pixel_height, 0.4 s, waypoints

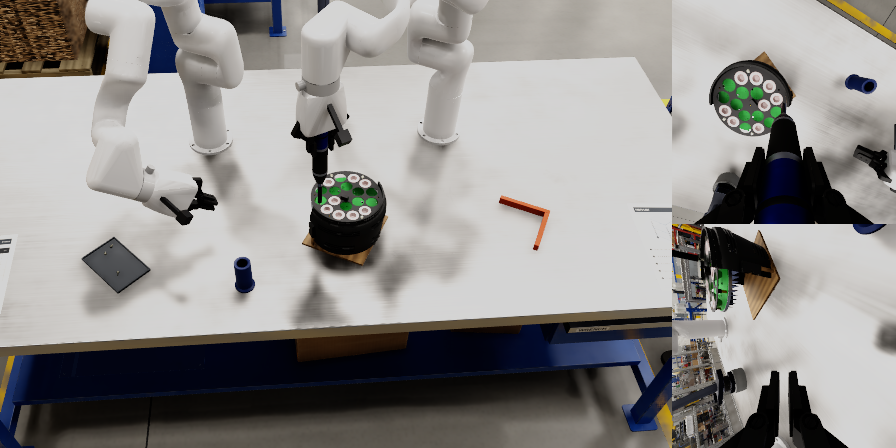R -290 1212 1123, 77 59 25, -51 80 -33, 8. L -16 996 1100, 0 100 0, -87 -1 -50, 34. Camera 1337, 1 75 66, 100 -2 0

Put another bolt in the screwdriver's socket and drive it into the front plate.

R190210115544541523501 L331149335500520500466
